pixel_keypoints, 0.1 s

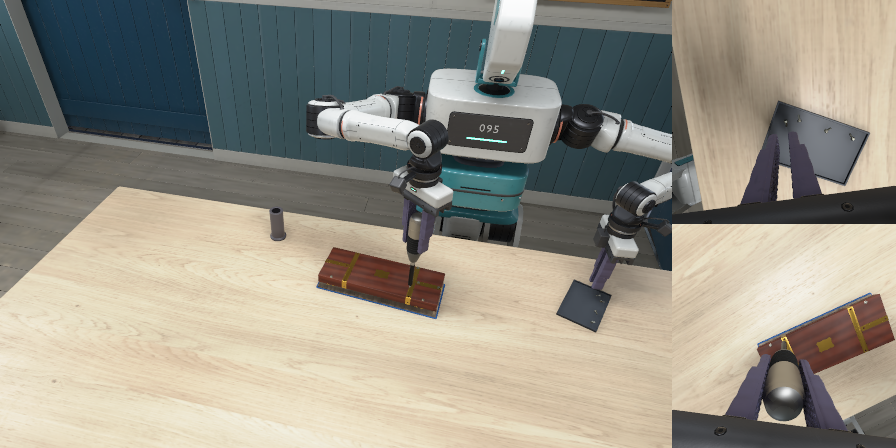R 178 39 1100, 1 78 63, -60 -49 63, 37. L 664 146 1249, 0 78 62, -16 62 -77, 13. Base. Camera 938, 0 -78 -62

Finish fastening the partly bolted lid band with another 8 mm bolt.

R583459499581527510575520489 L773533502760593502755579502 B500500500
